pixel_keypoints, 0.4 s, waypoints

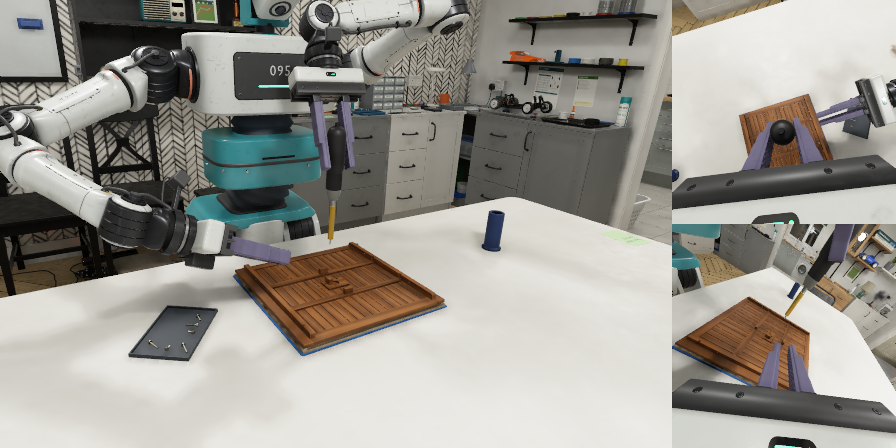R -99 57 803, 76 24 60, 63 -6 -78, 14. L 2 -109 811, 13 99 -7, -92 9 -37, 34. Base. Camera 457, 3 -94 -35

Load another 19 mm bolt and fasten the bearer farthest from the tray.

R353514471404574462419561469 L506329568521420596527417589 B500500500
